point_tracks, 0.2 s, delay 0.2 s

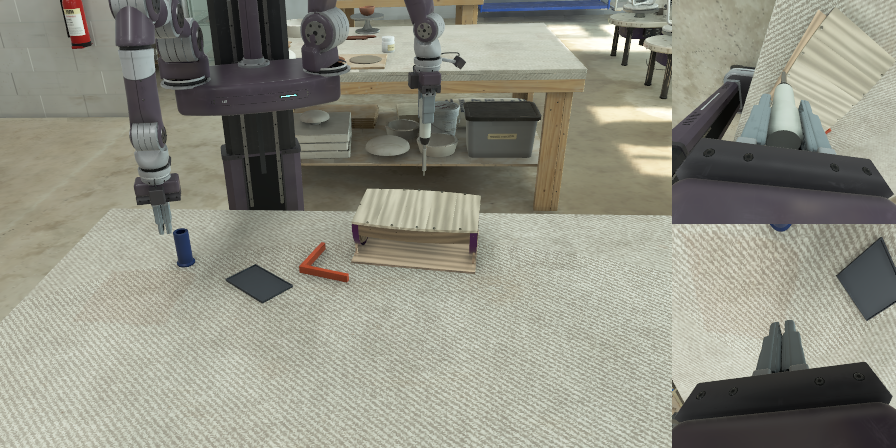R -395 7 1444, 3 88 47, 98 -12 16, 6. L 234 -282 1633, 3 88 47, 11 46 -88, 34. Base. Camera 841, -4 -88 -46
0: (155.3, 178.6, 1.388)
1: (158.3, 226.9, 1.442)
2: (169.7, 225.5, 1.446)
10: (426.5, 69.1, 1.576)
11: (427.3, 118.2, 1.609)
12: (422.3, 111.7, 1.657)
base: (0.000, 0.000, 0.000)

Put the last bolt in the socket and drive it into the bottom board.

0: (153.2, 177.0, 1.393)
1: (156.1, 225.3, 1.447)
2: (168.3, 223.8, 1.451)
10: (423.3, 66.7, 1.581)
11: (424.1, 115.2, 1.617)
12: (420.2, 110.1, 1.656)
base: (-0.080, -0.019, -0.184)
